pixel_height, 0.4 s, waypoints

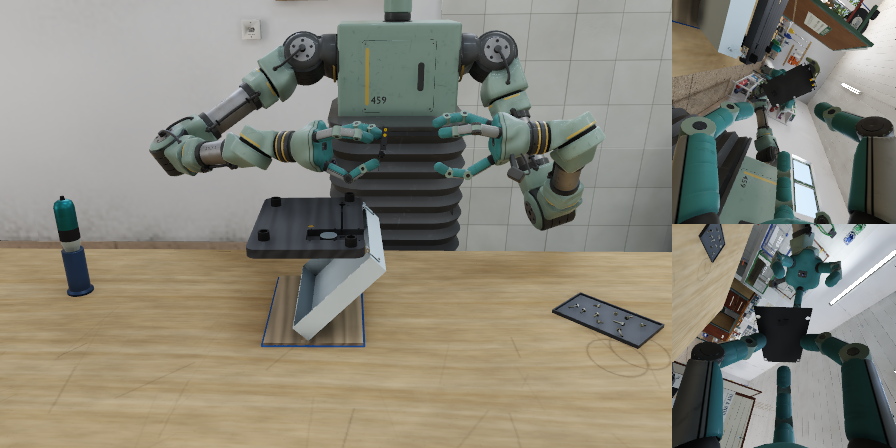R 60 243 987, 92 -10 -37, -5 -99 15, 44, tips 0 -32 146, 25 15 145, -25 14 145. L 190 241 1006, -100 3 4, -5 -50 -86, 78, tips 0 47 146, 41 -23 147, -41 -24 146. Base. Camera 515, 0 37 93, 100 1 0

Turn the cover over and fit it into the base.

R360151273481474546498t500501500i499499499m500500500 L477142271489509449501t500500500i500500500m500500500 B500500500
